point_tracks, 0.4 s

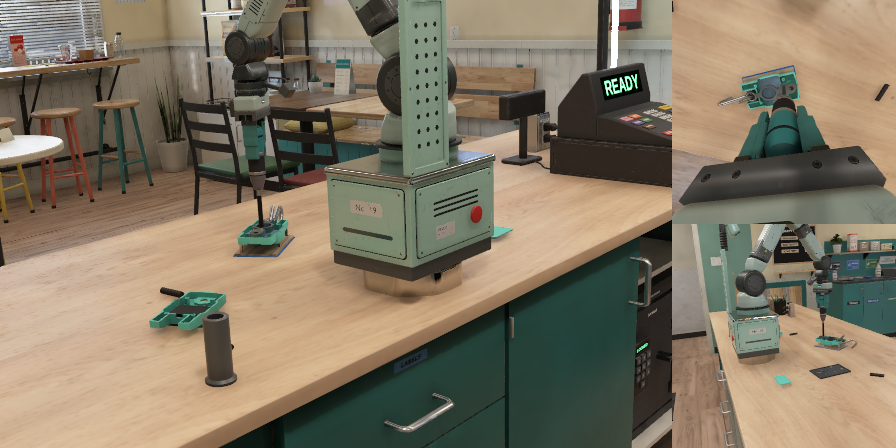R -173 -156 1892, 6 97 25, -24 26 -94, 37. Camera 552, -5 -97 -26
0: (250.4, 95.0, 1.862)
1: (259.1, 148.4, 1.919)
2: (250.6, 153.2, 1.866)

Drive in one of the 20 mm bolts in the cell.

0: (251.5, 96.5, 1.862)
1: (257.2, 151.4, 1.902)
2: (254.2, 153.1, 1.883)
